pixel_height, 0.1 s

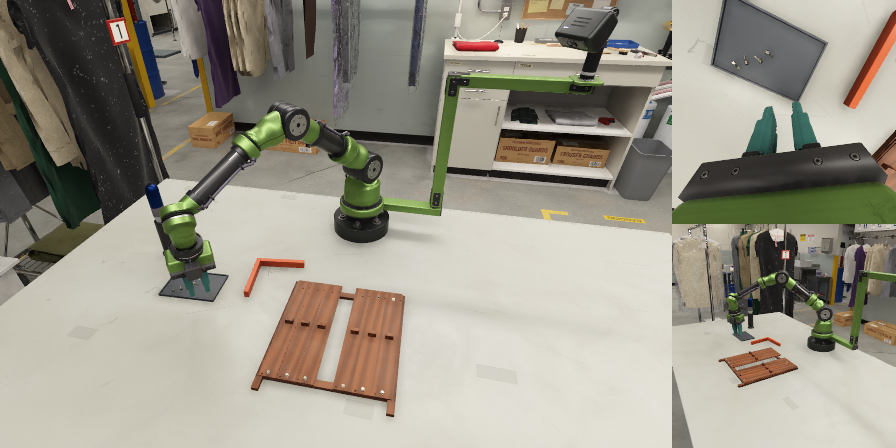R -335 630 674, -7 99 15, 91 0 41, 24. Camera 691, -1 56 83, 100 2 0

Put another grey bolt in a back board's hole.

R181279061502478502500
